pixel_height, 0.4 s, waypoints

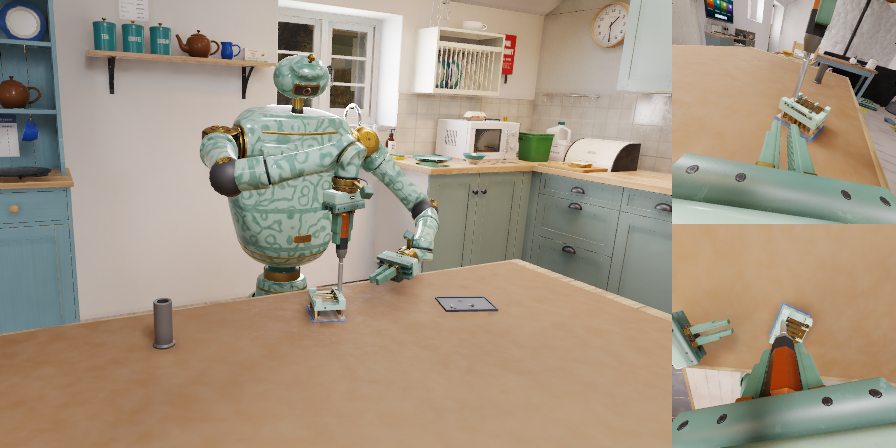R 28 341 1290, -3 100 2, -66 0 -75, 29. L 129 473 1369, -65 21 -73, -74 0 67, 11. Base. Camera 549, 1 23 97, 100 -4 0

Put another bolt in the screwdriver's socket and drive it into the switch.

R341237209500500500490 L376278077
